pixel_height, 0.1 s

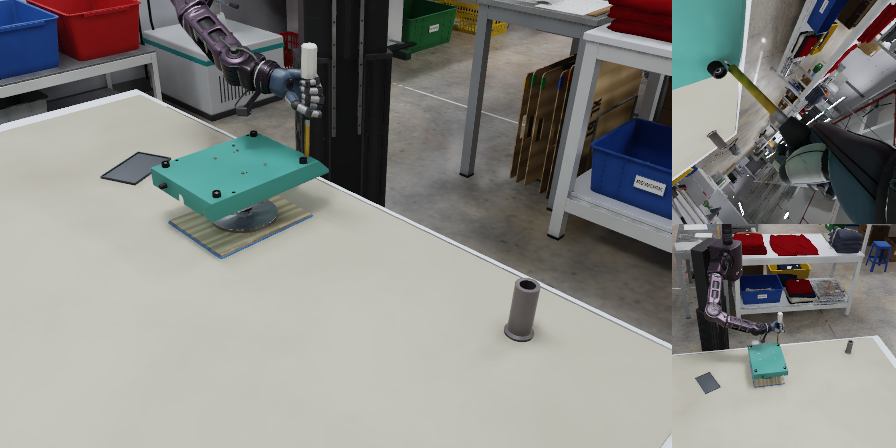R -34 446 1159, 42 7 -91, 89 18 42, 0, tips 29 54 86, 17 32 56, 5 30 57, -7 27 53, -18 26 51. Base. Camera 705, 0 51 86, 100 -1 0

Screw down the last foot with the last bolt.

R315107260500500500500t500502499i501506490m499510493r498511493l500509487 B500500500
